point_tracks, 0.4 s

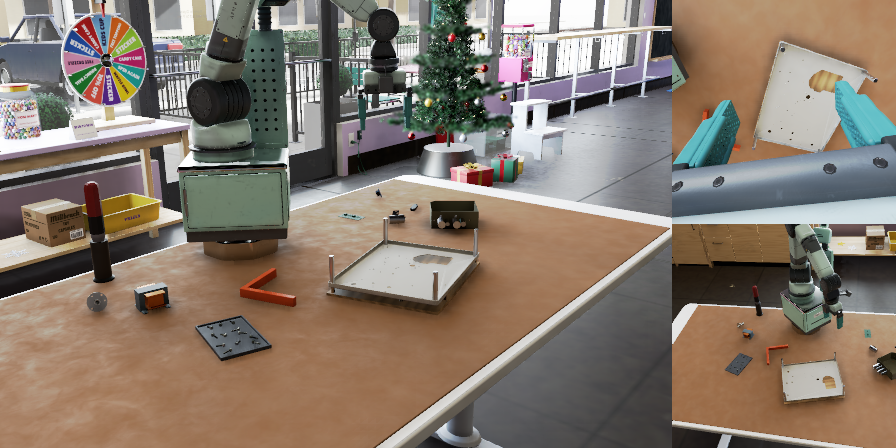R 115 -236 1579, 4 94 35, 100 -5 1, 94. Camera 572, -2 -95 -30
0: (383.1, 70.4, 1.537)
1: (359.8, 123.4, 1.578)
2: (408.2, 121.1, 1.579)

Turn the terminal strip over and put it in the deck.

0: (387.3, 88.0, 1.604)
1: (375.4, 135.6, 1.669)
2: (405.3, 133.2, 1.662)
